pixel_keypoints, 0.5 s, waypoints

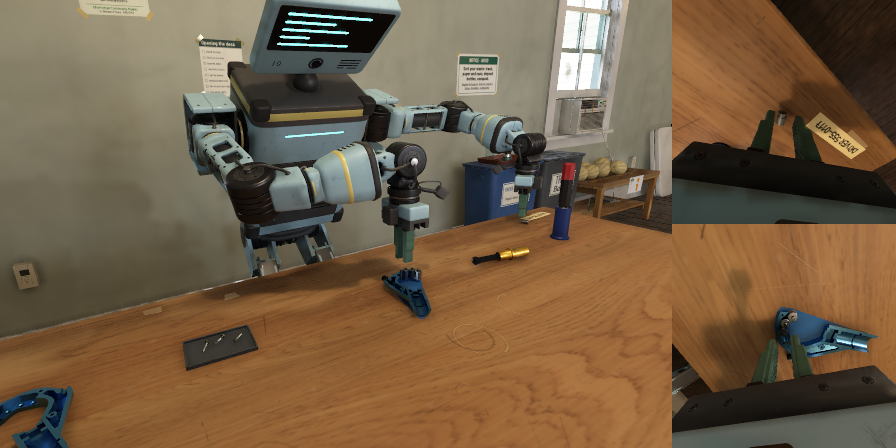R 149 67 838, 5 96 29, 41 25 -88, 19. L 589 -39 1201, 5 95 30, 53 -28 80, 26. Base. Camera 1143, -5 -95 -29

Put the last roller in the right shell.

R567465499561540500571548500 L687435505684488505682494505 B500500500
